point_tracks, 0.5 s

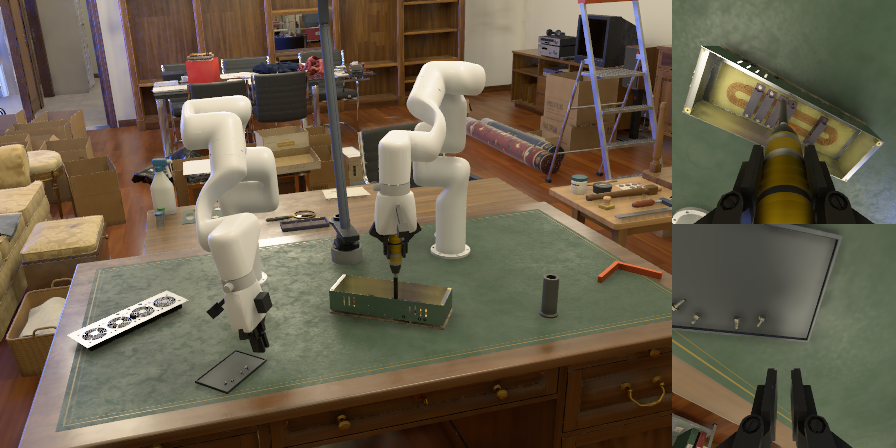R -178 269 1506, 24 91 35, 36 -41 84, 11. L 150 60 1654, 4 93 35, -99 8 -10, 32. Camera 856, -5 -93 -36
0: (242.9, 294.3, 1.464)
1: (254.6, 343.2, 1.493)
2: (260.8, 335.6, 1.519)
10: (393.8, 202.0, 1.611)
11: (384.2, 247.6, 1.651)
12: (404.4, 245.8, 1.656)

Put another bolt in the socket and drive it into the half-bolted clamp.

0: (238.2, 294.1, 1.464)
1: (242.8, 344.5, 1.489)
2: (253.5, 338.8, 1.509)
10: (393.7, 201.6, 1.611)
11: (390.4, 246.7, 1.652)
12: (398.1, 246.0, 1.654)
